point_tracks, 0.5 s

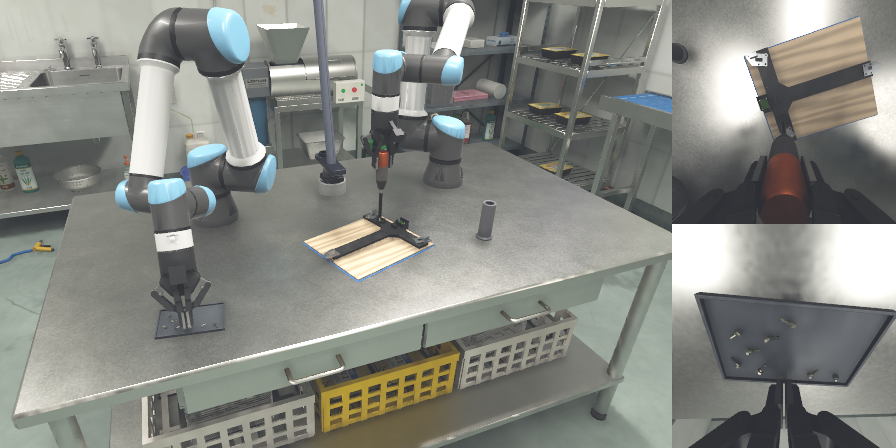R -325 201 1019, 12 99 9, 96 -14 26, 2. L 134 -184 1356, 0 88 48, -94 17 -31, 35. Camera 700, 0 -88 -48
0: (176.6, 261.4, 1.008)
1: (179.6, 316.8, 1.016)
2: (190.0, 314.9, 1.022)
10: (383.6, 118.2, 1.298)
11: (372.8, 160.5, 1.347)
12: (390.2, 158.0, 1.364)

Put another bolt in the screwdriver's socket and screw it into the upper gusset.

0: (194.0, 242.8, 1.009)
1: (200.9, 294.2, 1.043)
2: (210.0, 292.7, 1.045)
10: (383.6, 118.0, 1.298)
11: (378.4, 159.5, 1.352)
12: (384.7, 158.6, 1.358)
